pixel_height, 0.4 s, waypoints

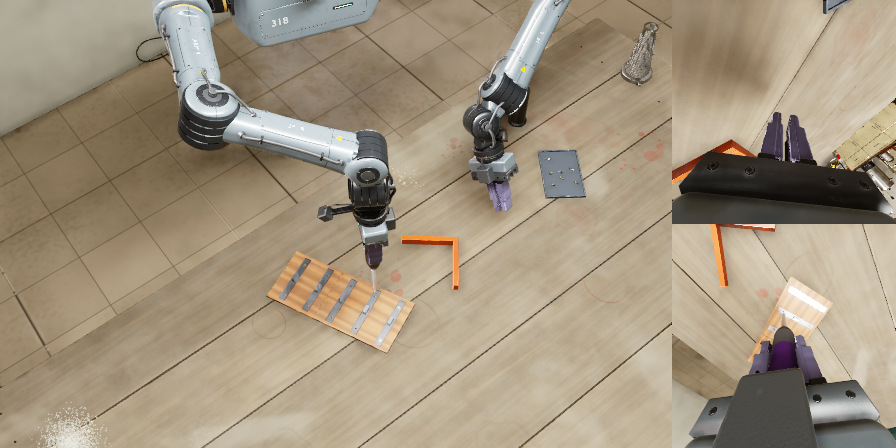R -18 1358 897, 0 100 1, 18 1 -98, 33. L 284 1490 1096, 26 85 -46, 76 -47 -45, 10. Base. Camera 1563, -6 81 58, 100 7 0

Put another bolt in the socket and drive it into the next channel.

R371254185500507500467 L533184071490420532500 B500500500
